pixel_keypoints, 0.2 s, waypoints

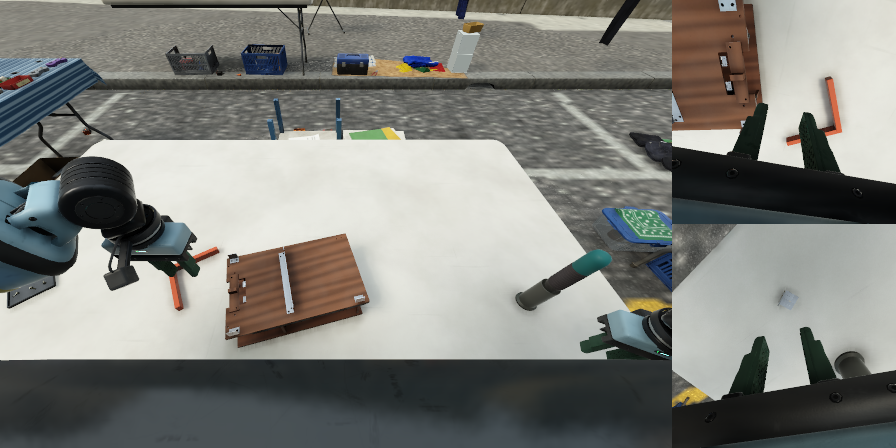R 523 251 474, 1 62 79, -92 -31 25, 34. L -301 89 470, 0 62 78, -100 0 0, 34. Base. Camera 606, 0 -62 -78

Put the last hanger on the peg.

R833677470780701486750696466 L309514502333568502360567502 B500500500
